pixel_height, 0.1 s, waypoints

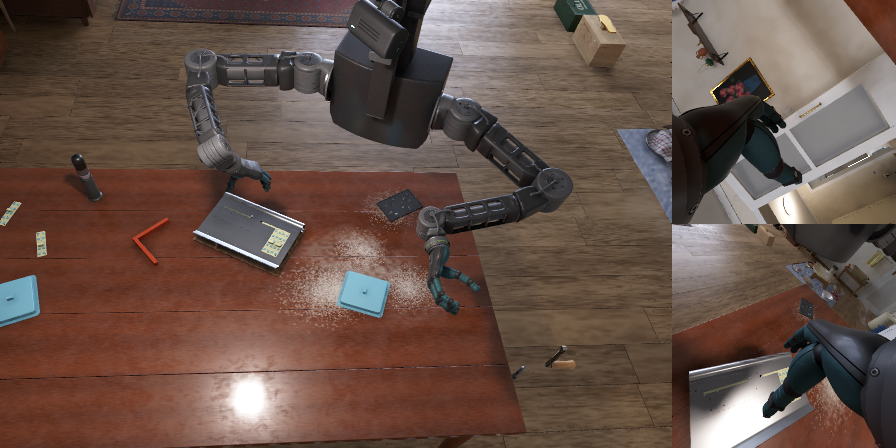R -182 1185 1009, -13 99 2, 91 11 39, 96, tips 15 -8 124, 21 102 125, 4 103 126, -12 103 122. L 403 1066 582, 70 0 -71, 71 0 70, 75, tips 15 -2 125, 21 -92 126, 4 -92 125, -12 -92 122. Base. Camera 1419, 6 80 59, 100 -8 0

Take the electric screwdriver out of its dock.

R211195247489576526501t500500500i500501500m500500500r500499500 L463297352500500501501t500500500i500500500m500500500r500500500 B500500500
